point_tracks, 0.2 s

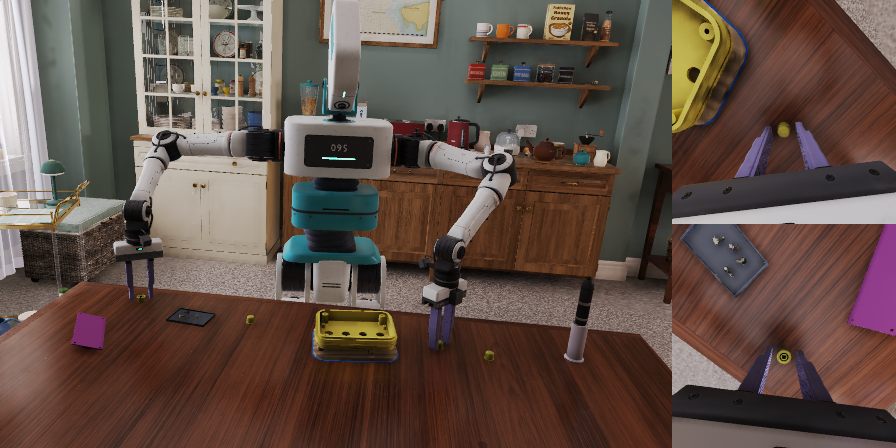R -580 210 1611, -5 96 29, -90 9 -43, 42. L 275 310 1434, -4 96 29, 74 -17 66, 42. Base. Camera 718, 4 -96 -29
0: (138.0, 255.6, 1.576)
1: (151.2, 292.0, 1.624)
2: (129.2, 294.9, 1.597)
10: (443.2, 298.6, 1.400)
11: (445.7, 336.4, 1.455)
12: (431.3, 343.7, 1.414)
base: (0.000, 0.000, 0.000)

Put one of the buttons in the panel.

0: (138.1, 255.6, 1.576)
1: (147.6, 292.5, 1.620)
2: (133.0, 294.4, 1.602)
10: (443.1, 298.7, 1.400)
11: (442.6, 338.0, 1.447)
12: (434.3, 342.2, 1.423)
